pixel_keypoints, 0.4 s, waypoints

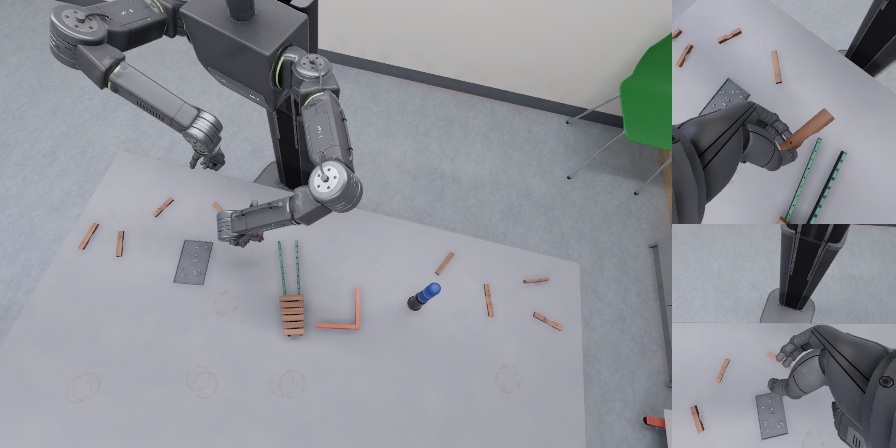R -380 -164 975, -68 48 56, 49 -27 83, 25, tips 13 21 104, 20 58 105, 6 58 105, -8 34 55, -18 33 50. L -234 42 1057, 54 35 77, 78 14 -61, 12, tips 14 -29 104, 19 -53 105, 5 -53 105, -8 -36 47, -18 -35 43. Base. Camera 1137, 5 -40 -92

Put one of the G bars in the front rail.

R384371500358411504369409496t500500500i501500500m500500500r500499499l501500500 L420513518443542524440539516t501489497i500506498m500505498r500500500l500500500 B500501500
